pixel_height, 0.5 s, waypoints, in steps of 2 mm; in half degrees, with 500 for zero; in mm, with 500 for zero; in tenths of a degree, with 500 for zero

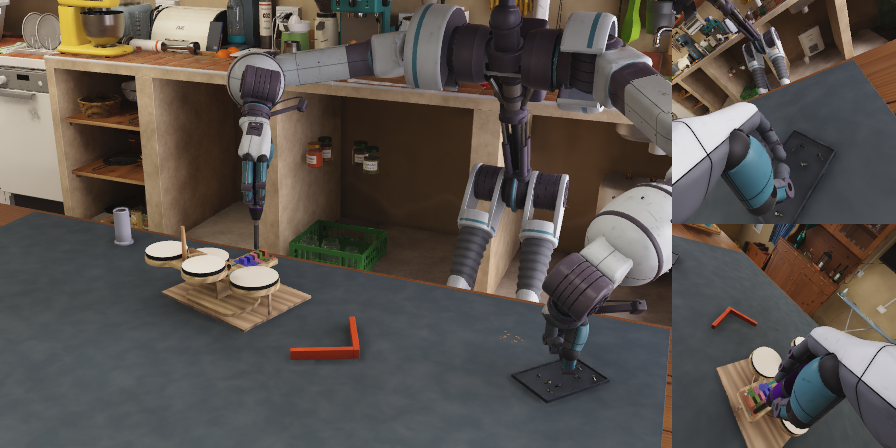R -172 577 1641, -5 100 -3, -10 -3 -99, 24, tips 22 36 153, 34 79 154, 9 82 154. L 415 758 1229, 4 100 3, -3 3 -100, 0, tips 24 -45 133, 27 -72 136, 9 -54 93. Base. Camera 1547, 0 37 93, 100 0 0

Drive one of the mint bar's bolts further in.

R256193485500500500485t500524492i499493498m499485494 L562365394i500500500m500499499 B500500500
